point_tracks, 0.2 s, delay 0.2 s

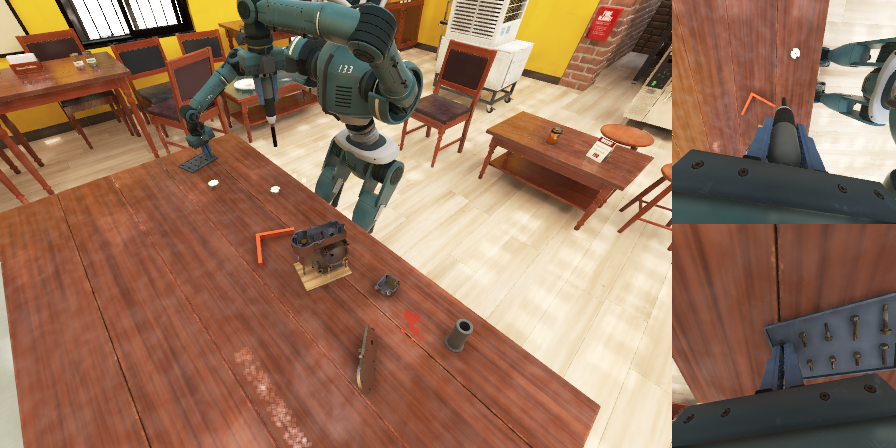R -592 -324 1400, 5 61 79, -58 66 -47, 4. L -190 -353 844, 0 72 69, 85 -37 38, 30. Base. Camera 766, 1 -72 -70
0: (197.2, 131.5, 1.305)
1: (209.9, 151.9, 1.406)
2: (205.8, 154.8, 1.395)
10: (259.7, 49.3, 0.761)
11: (275.5, 95.4, 0.854)
12: (258.7, 99.1, 0.835)
base: (0.000, 0.000, 0.000)

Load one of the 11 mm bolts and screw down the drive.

0: (196.8, 131.8, 1.303)
1: (209.8, 152.1, 1.405)
2: (205.2, 155.3, 1.392)
10: (259.7, 48.9, 0.761)
11: (270.6, 96.2, 0.848)
12: (263.8, 97.7, 0.840)
